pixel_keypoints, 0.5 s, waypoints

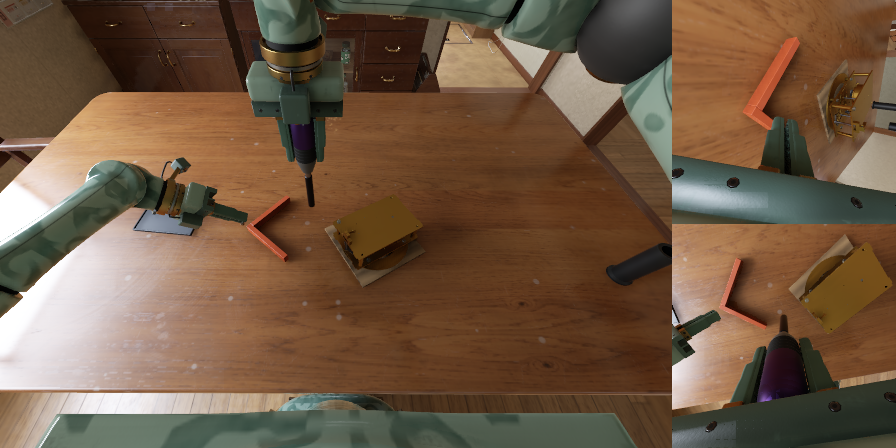R -47 -111 401, 0 57 82, 100 0 0, 34. L -213 -15 579, 73 25 63, 68 -21 -70, 3. Base. Head 0 55. Camera 536, 0 -57 -82

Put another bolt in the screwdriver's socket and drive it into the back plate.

R459267499462390499475390499 L366475504428484485426493471 B500500500
